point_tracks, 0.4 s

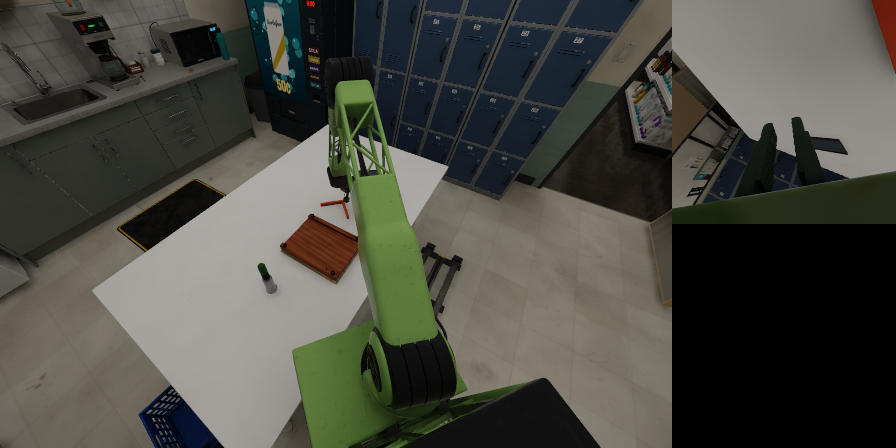R 147 -164 1286, 58 24 78, -81 7 58, 21. Base. Head -19 50. Camera 964, 0 -64 -77
0: (350.6, 184.1, 1.192)
1: (365.9, 191.8, 1.274)
2: (359.1, 192.9, 1.298)
base: (0.000, 0.000, 0.000)
head: (-0.335, 0.872)

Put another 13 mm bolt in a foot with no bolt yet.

0: (355.3, 176.1, 1.265)
1: (370.7, 182.8, 1.341)
2: (364.8, 182.1, 1.369)
head: (-0.333, 0.872)
